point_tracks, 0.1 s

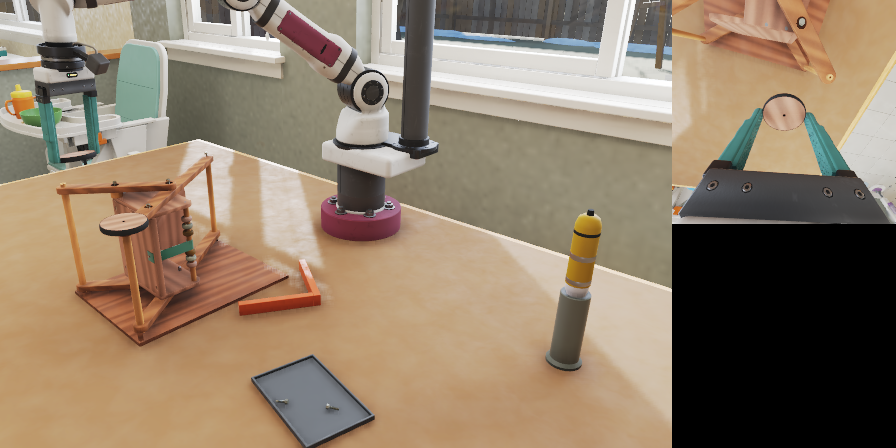R -438 -122 974, -5 92 40, -57 30 -77, 62. Camera 1261, 0 -92 -40
0: (64.2, 77.1, 0.926)
1: (95.0, 145.2, 1.005)
2: (50.4, 155.0, 0.942)

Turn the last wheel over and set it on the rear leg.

0: (65.6, 71.0, 0.894)
1: (92.8, 143.5, 0.966)
2: (55.4, 151.9, 0.907)
